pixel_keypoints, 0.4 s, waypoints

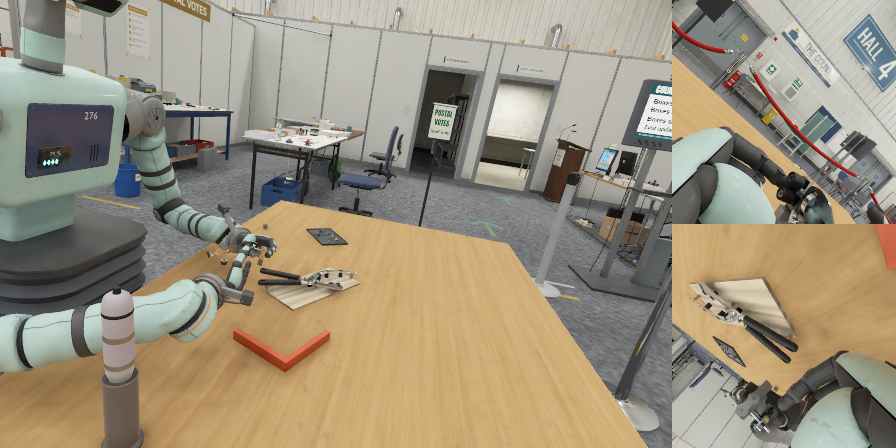R -176 68 753, 29 -72 64, -14 63 77, 29, tips 13 11 105, 12 68 106, 5 36 62. L -166 61 810, 9 24 -97, -99 -8 -11, 16, tips 12 -20 104, 13 -59 105, 5 -38 53. Base. Camera 449, 14 -94 -30

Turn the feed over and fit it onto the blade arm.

R381628500410540503411559497t500500500i500500500m499501500 L426518500417540501426542499t502493499i501508498m500500500 B500500500
